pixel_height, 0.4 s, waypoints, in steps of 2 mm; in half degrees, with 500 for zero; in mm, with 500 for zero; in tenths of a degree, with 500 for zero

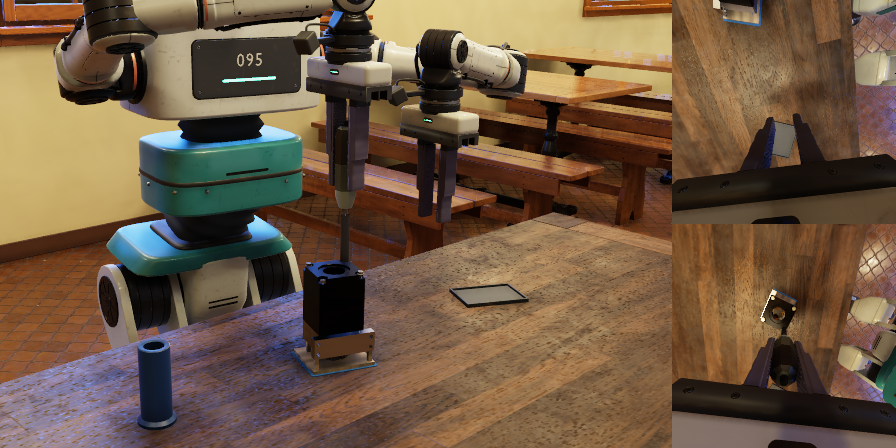R 20 292 1203, 0 100 0, -64 0 77, 30. L 166 383 1364, 0 100 0, -63 0 78, 30. Base. Camera 1311, 1 29 96, 100 -2 0

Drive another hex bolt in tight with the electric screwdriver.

R345182507500500501470 L434211464500499500500 B500500500
